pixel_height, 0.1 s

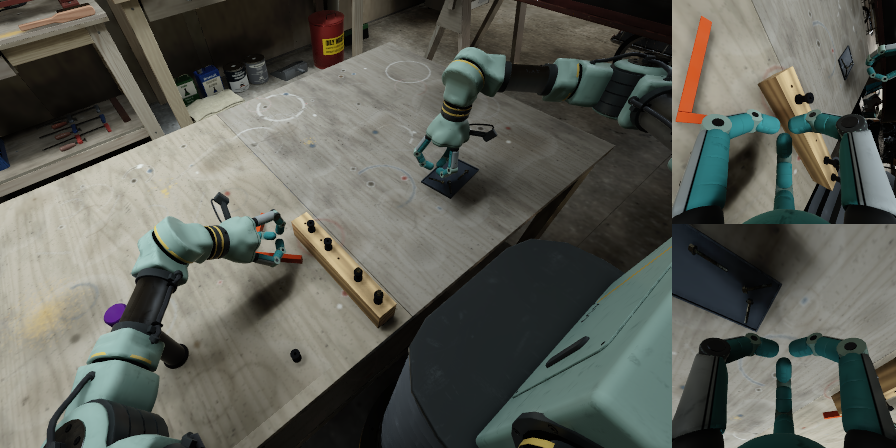R 225 568 613, -8 99 -7, -68 -10 -72, 14, tips 0 -15 132, 13 7 133, -13 7 133. L -149 567 418, 55 64 53, 46 -77 45, 12, tips 0 14 133, 12 -7 132, -12 -7 132. Base. Camera 661, -4 78 62, 100 5 0

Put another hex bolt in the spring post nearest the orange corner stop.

R439164089499556494499t500501500i500500500m500500500 L279235094500500500500t500500500i500500500m500500500 B500500500
